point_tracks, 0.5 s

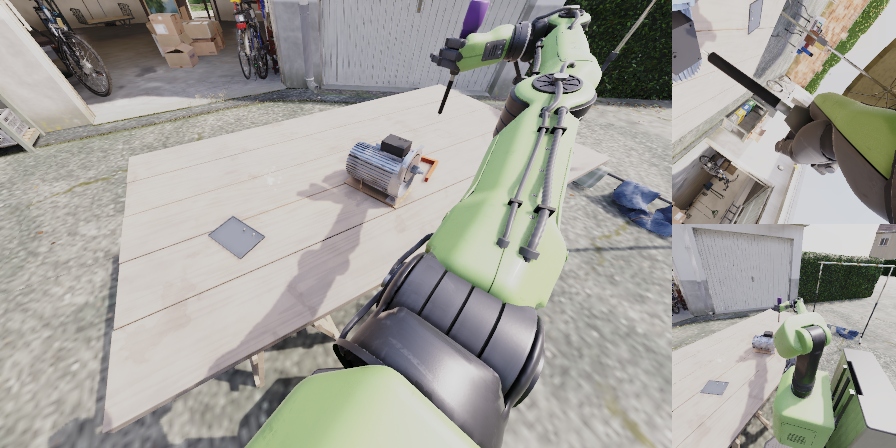R 253 -416 547, -56 -57 60, -81 52 -27, 0, tips 22 60 120, 15 63 124, 6 39 72, -9 34 64. Base. Head -48 50. Camera 547, 0 -64 -77
0: (486.1, 58.8, 0.475)
1: (441.4, 51.3, 0.550)
2: (435.8, 53.9, 0.545)
3: (0.022, 0.060, 0.120)
4: (0.015, 0.063, 0.124)
5: (0.006, 0.039, 0.072)
6: (-0.009, 0.034, 0.064)
base: (0.000, 0.000, 0.000)
head: (-0.838, 0.871)

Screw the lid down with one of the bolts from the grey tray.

0: (475.3, 84.0, 0.511)
1: (434.7, 74.0, 0.586)
2: (429.3, 76.6, 0.581)
3: (0.020, 0.081, 0.106)
4: (0.021, 0.033, 0.110)
5: (0.007, 0.039, 0.068)
6: (-0.009, 0.037, 0.061)
head: (-0.836, 0.872)
